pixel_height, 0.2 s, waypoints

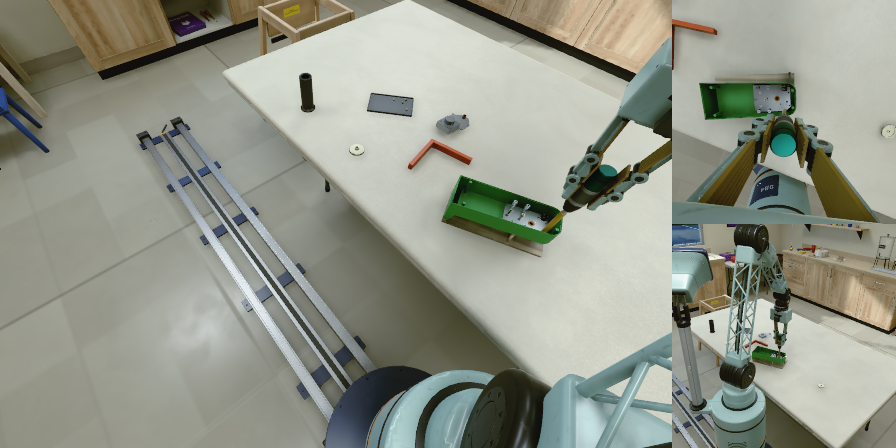R 460 447 368, -1 100 1, 82 1 -57, 33. Base. Head 2 57. Camera 664, 0 84 55, 100 0 0

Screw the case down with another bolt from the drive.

R586190215500500500468 B500500500
